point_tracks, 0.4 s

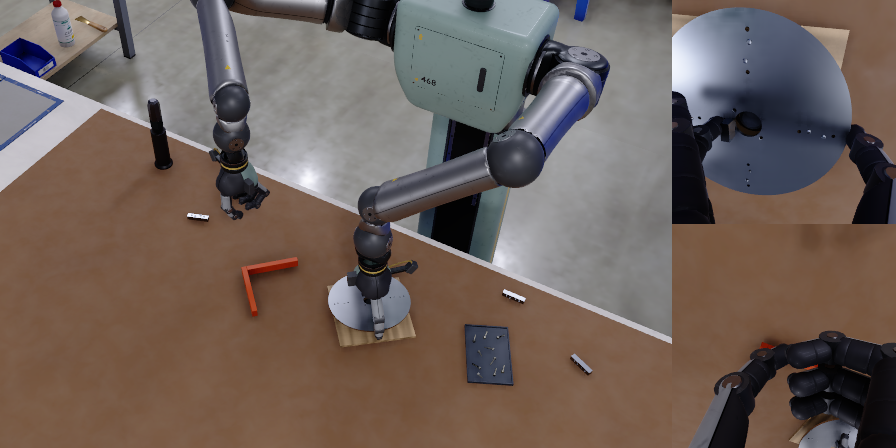R -220 -26 1862, -2 68 73, 74 -48 47, 0, tips 0 -1 145, 23 11 108, 0 11 108, -23 11 108. L 80 184 1781, 3 67 75, 18 73 -66, 106, tips 0 64 145, 23 -87 141, 0 -60 147, -23 -87 141. Base. Camera 1477, 2 -68 -73
0: (234.5, 172.9, 1.774)
1: (234.7, 213.5, 1.857)
2: (241.7, 209.3, 1.866)
3: (0.000, -0.001, 0.145)
4: (0.023, 0.011, 0.108)
5: (0.000, 0.011, 0.108)
6: (-0.023, 0.011, 0.108)
10: (371.9, 273.3, 1.691)
11: (377.8, 331.1, 1.740)
12: (366.0, 284.9, 1.822)
13: (0.000, 0.064, 0.145)
14: (0.023, -0.087, 0.141)
15: (0.000, -0.060, 0.147)
16: (-0.023, -0.087, 0.141)
base: (0.000, 0.000, 0.000)

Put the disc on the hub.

0: (234.4, 172.9, 1.774)
1: (234.7, 213.4, 1.857)
2: (241.6, 209.2, 1.866)
10: (373.0, 274.0, 1.692)
11: (378.2, 328.8, 1.746)
12: (367.7, 287.8, 1.819)
13: (0.000, 0.039, 0.147)
14: (0.023, -0.088, 0.141)
15: (0.000, -0.023, 0.146)
16: (-0.023, -0.089, 0.140)
